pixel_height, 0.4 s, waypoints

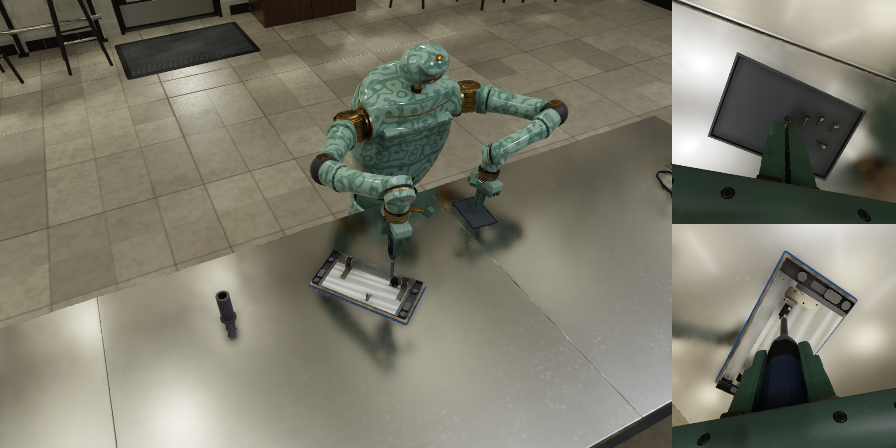R 141 1010 978, 1 100 2, 28 2 -96, 30. L 470 1155 1317, -11 99 -7, -50 1 86, 2. Base. Camera 1192, -2 68 73, 100 2 0

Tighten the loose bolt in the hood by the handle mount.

R399245196500500500470 L472219044478490533498 B500500500
